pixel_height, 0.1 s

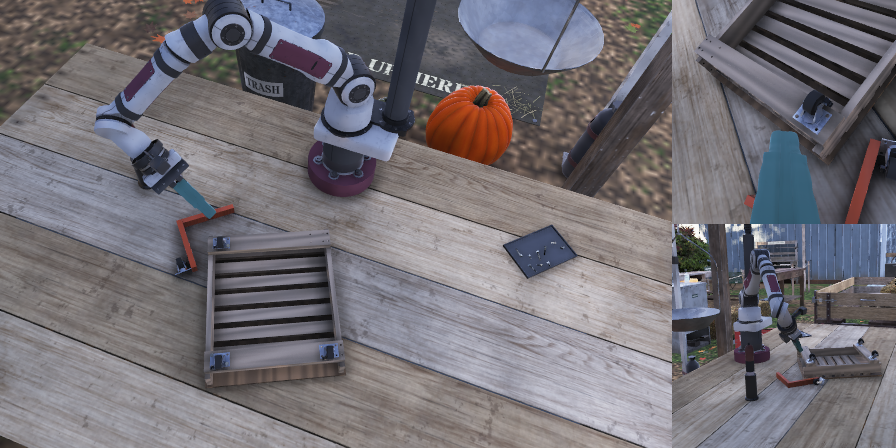R -203 861 597, 63 73 -25, -68 37 -63, 0. Camera 986, 6 83 56, 100 -7 0

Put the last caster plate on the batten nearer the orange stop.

R205211128487481512515
